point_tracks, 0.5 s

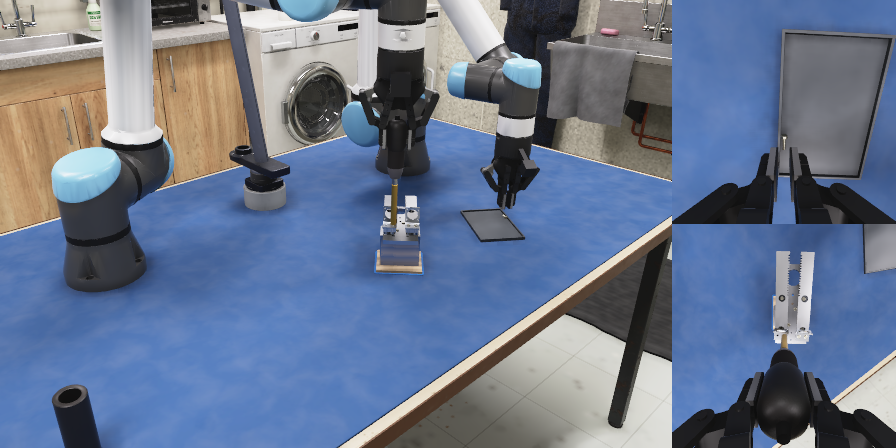R 104 -152 1039, 0 88 48, 100 2 -5, 35. L 379 -59 1349, 1 90 43, -99 7 -13, 10. Camera 592, -1 -90 -44
0: (399.1, 63.8, 0.982)
1: (379.9, 133.8, 1.041)
2: (412.0, 134.4, 1.038)
10: (512.1, 144.7, 1.297)
11: (499.2, 196.8, 1.347)
12: (512.0, 195.9, 1.351)

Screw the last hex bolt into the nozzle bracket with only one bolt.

0: (399.1, 64.0, 0.982)
1: (390.1, 134.2, 1.040)
2: (401.8, 134.4, 1.039)
